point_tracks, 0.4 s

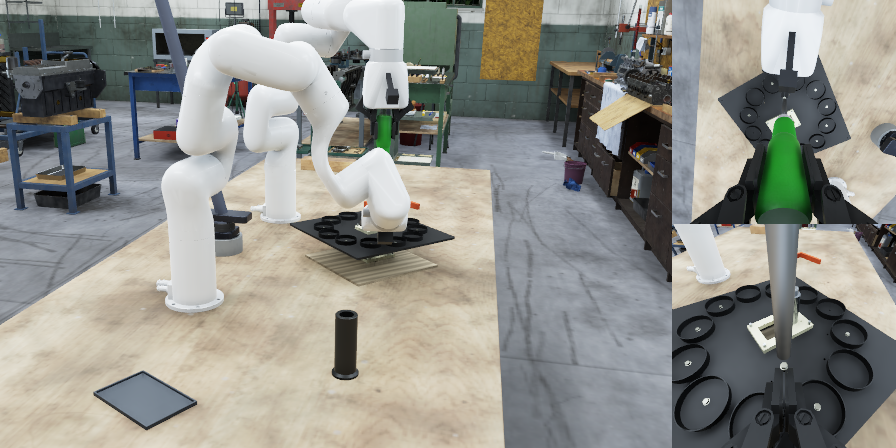R 108 7 1575, -1 18 98, 100 2 0, 2. L 111 -222 1533, -1 96 30, -100 2 -9, 34. Camera 596, 2 -96 -29
0: (384.7, 216.0, 1.457)
1: (376.0, 225.7, 1.575)
2: (385.2, 225.9, 1.575)
10: (384.6, 73.9, 1.497)
11: (371.5, 127.0, 1.530)
12: (394.5, 126.9, 1.535)

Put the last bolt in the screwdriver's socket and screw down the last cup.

0: (384.7, 215.9, 1.457)
1: (376.4, 225.7, 1.575)
2: (384.8, 225.8, 1.575)
10: (384.4, 79.5, 1.502)
11: (378.7, 132.4, 1.536)
12: (387.2, 132.3, 1.538)
